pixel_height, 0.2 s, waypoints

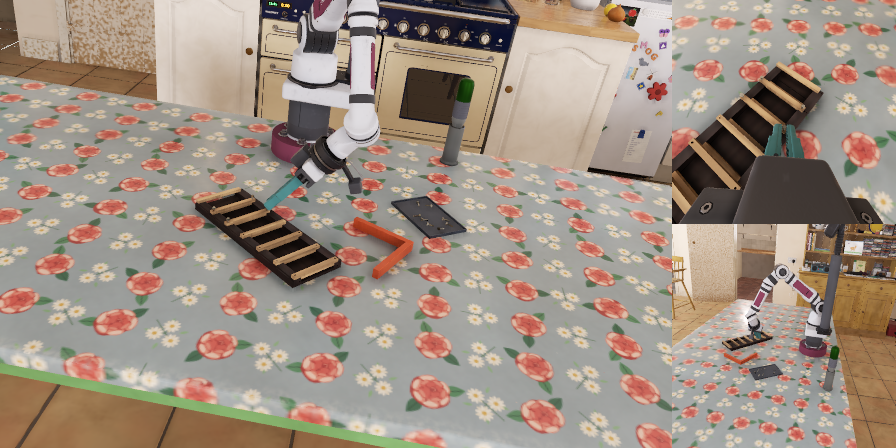R -54 602 1064, -62 78 12, 22 3 98, 6. Camera 644, 6 51 86, 99 -12 0

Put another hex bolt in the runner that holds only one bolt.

R271202039500500500499
